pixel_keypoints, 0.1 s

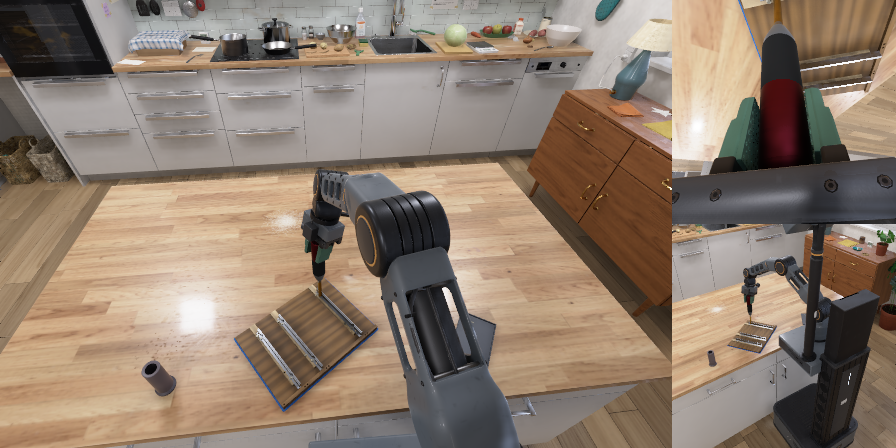R -48 70 829, -20 82 53, 66 52 -55, 35. Base. Camera 829, 0 -73 -68

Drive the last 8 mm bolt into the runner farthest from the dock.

R489480499475533496486547502 B500500500
